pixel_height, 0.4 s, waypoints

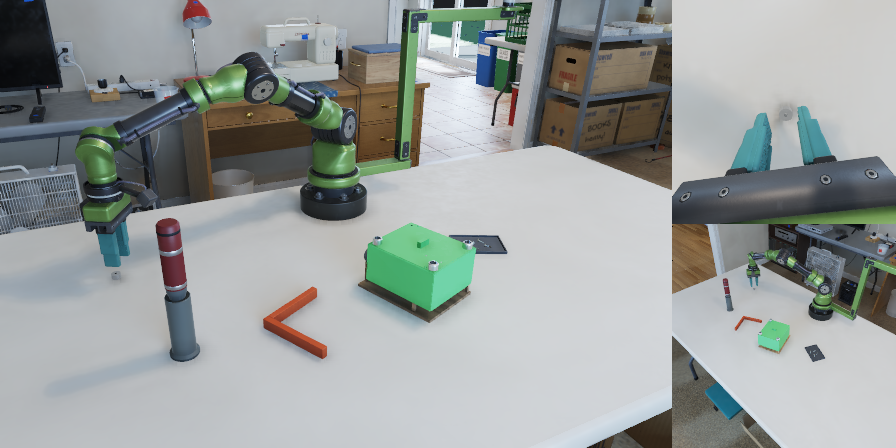R -419 529 933, 0 100 0, -7 0 -100, 32. Camera 581, 0 44 90, 100 -1 0

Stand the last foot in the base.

R120271014
